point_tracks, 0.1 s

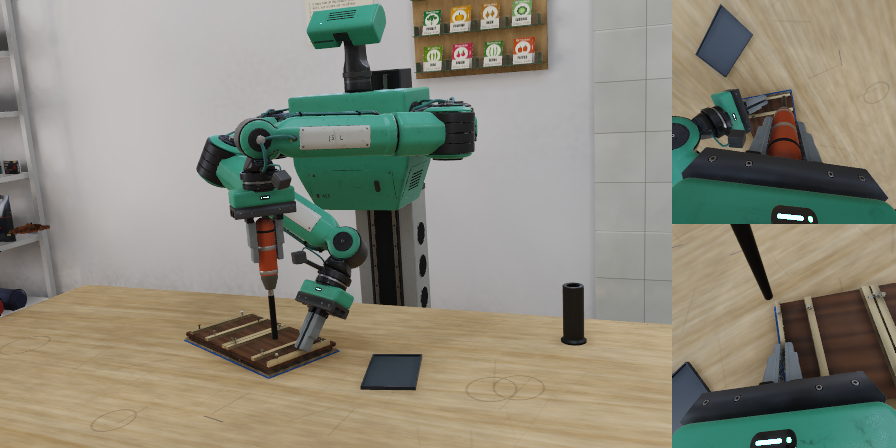R -62 232 1387, -41 89 -22, -65 -11 75, 5. L -124 54 1301, 7 98 20, -94 13 -31, 34. Base. Camera 528, -8 -98 -19
0: (328.5, 286.9, 1.413)
1: (307.0, 344.9, 1.377)
2: (299.0, 341.8, 1.396)
10: (260.0, 187.3, 1.277)
11: (251.6, 255.0, 1.293)
12: (280.6, 250.7, 1.309)
base: (0.000, 0.000, 0.000)

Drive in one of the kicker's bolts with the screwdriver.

0: (328.5, 286.8, 1.414)
1: (306.3, 344.5, 1.379)
2: (299.7, 342.0, 1.394)
10: (260.4, 188.6, 1.279)
11: (261.0, 254.9, 1.300)
12: (271.9, 253.3, 1.306)
